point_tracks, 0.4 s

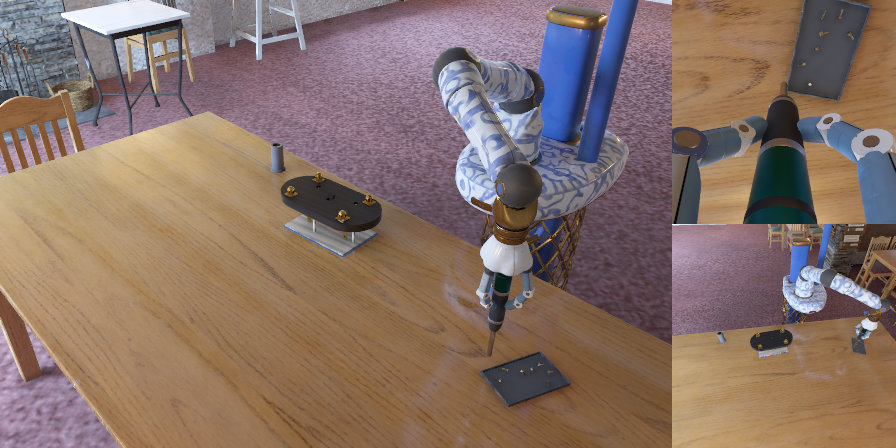R 306 144 1161, 2 82 57, 5 56 -82, 22, tips 0 -22 146, 17 9 145, -13 7 146. Base. Camera 933, 0 -84 -54
0: (506.6, 248.2, 1.093)
1: (494.6, 291.9, 1.178)
2: (500.6, 306.6, 1.144)
3: (0.000, -0.022, 0.146)
4: (0.017, 0.009, 0.145)
5: (-0.013, 0.007, 0.146)
base: (0.000, 0.000, 0.000)

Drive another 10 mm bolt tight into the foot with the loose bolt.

0: (528.9, 268.9, 1.067)
1: (513.7, 315.4, 1.145)
2: (522.2, 324.8, 1.124)
3: (0.002, 0.007, 0.129)
4: (-0.018, -0.014, 0.113)
5: (0.018, -0.009, 0.121)
